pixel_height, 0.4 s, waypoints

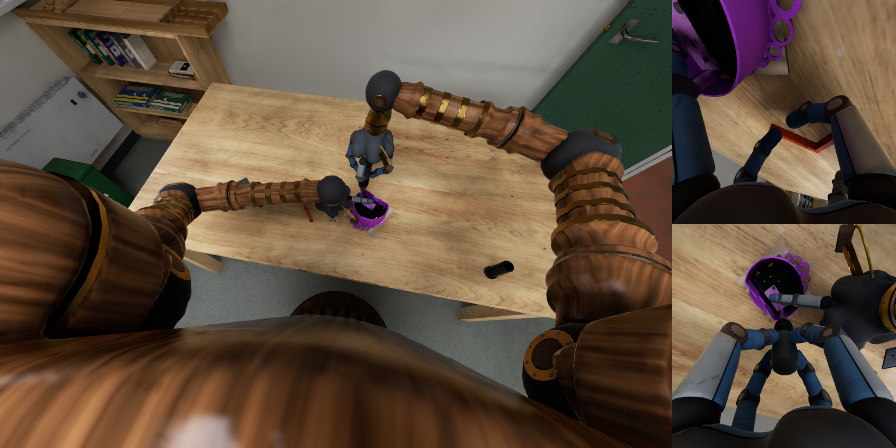R 101 613 488, -2 100 1, -89 -2 46, 30, tips 0 -24 178, 24 0 178, 1 26 178, -25 0 178. L -12 775 465, 0 91 42, -1 42 -91, 16, tips 0 18 163, 146 0 157, 0 -18 163, -146 0 157. Base. Camera 831, 0 90 43, 100 0 0

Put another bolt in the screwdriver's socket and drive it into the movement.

R365171213500500500470t502520489i472506483m494470482r529497483 L332201056i500500499m500500500r500500500 B500500500
